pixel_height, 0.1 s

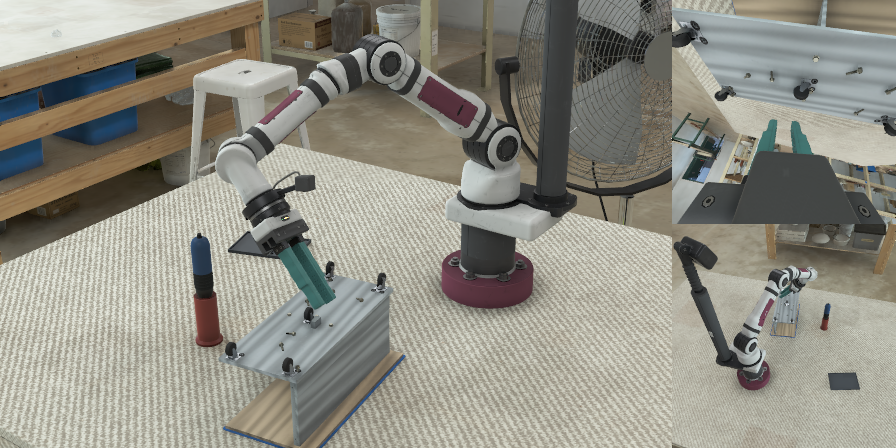R -44 703 1307, 51 74 -45, 52 15 84, 20. Camera 887, -1 41 91, 100 3 0

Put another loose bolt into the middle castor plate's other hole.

R315303180496532491500
